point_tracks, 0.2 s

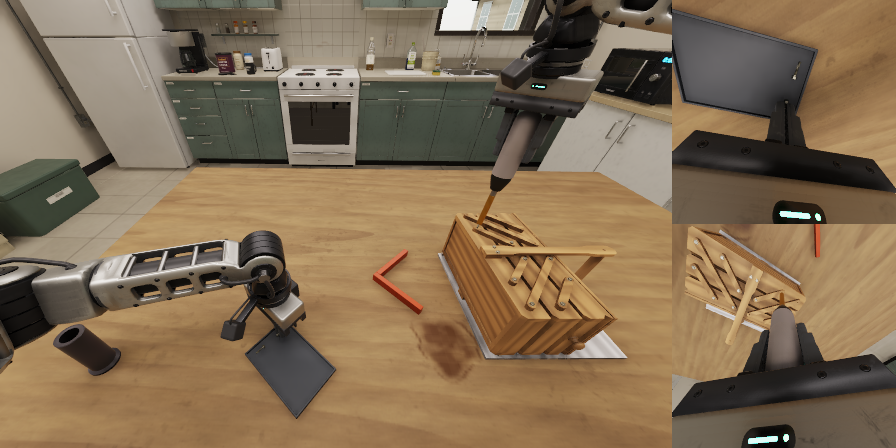R 308 -127 421, 9 72 69, -69 -45 56, 35. L -109 211 490, 0 78 62, -75 -41 52, 2. Base. Camera 486, 0 -78 -62
0: (548.4, 69.9, 0.338)
1: (531.2, 154.4, 0.405)
2: (495.8, 145.4, 0.436)
10: (271.3, 291.5, 0.415)
11: (277.5, 324.0, 0.496)
12: (284.3, 330.8, 0.485)
base: (0.000, 0.000, 0.000)

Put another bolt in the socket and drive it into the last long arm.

0: (548.4, 69.9, 0.338)
1: (527.9, 153.6, 0.408)
2: (498.7, 146.1, 0.434)
10: (271.2, 292.0, 0.416)
11: (277.6, 324.8, 0.496)
12: (284.0, 331.2, 0.485)
